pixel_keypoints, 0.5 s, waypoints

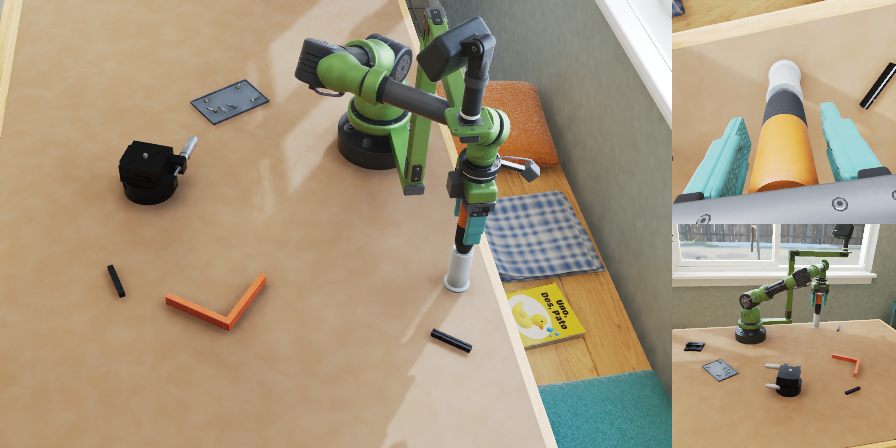R 231 0 1722, -4 71 71, 13 70 -70, 60. Camera 1354, 4 -71 -70

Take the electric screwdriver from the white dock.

R638427504626491495632514511
